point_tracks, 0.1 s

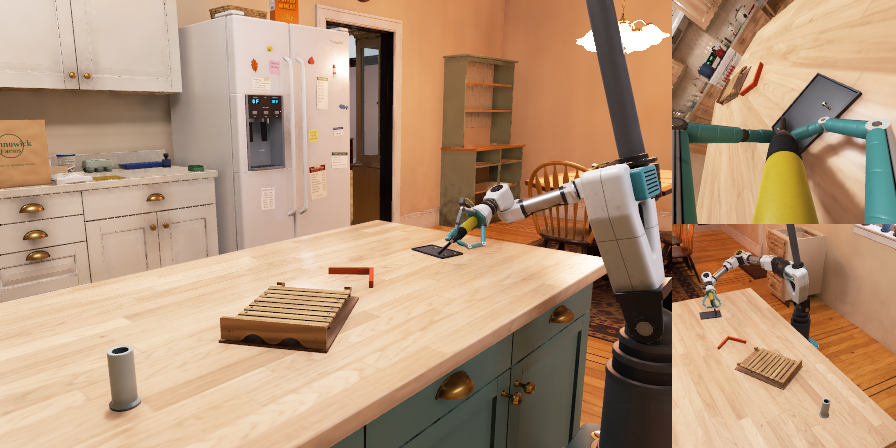R 379 66 1725, -71 56 -43, 29 79 55, 20, tips 0 -17 166, 15 7 166, -13 7 166. Base. Camera 446, -1 -98 -20
0: (470.6, 222.7, 1.776)
1: (447.9, 238.3, 1.714)
2: (450.0, 247.4, 1.736)
3: (0.000, -0.017, 0.166)
4: (0.015, 0.007, 0.166)
5: (-0.013, 0.007, 0.166)
base: (0.000, 0.000, 0.000)

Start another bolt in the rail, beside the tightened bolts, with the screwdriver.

0: (470.2, 221.9, 1.774)
1: (447.9, 239.5, 1.717)
2: (449.2, 245.2, 1.731)
3: (0.000, 0.006, 0.150)
4: (-0.012, -0.010, 0.142)
5: (0.006, -0.004, 0.151)
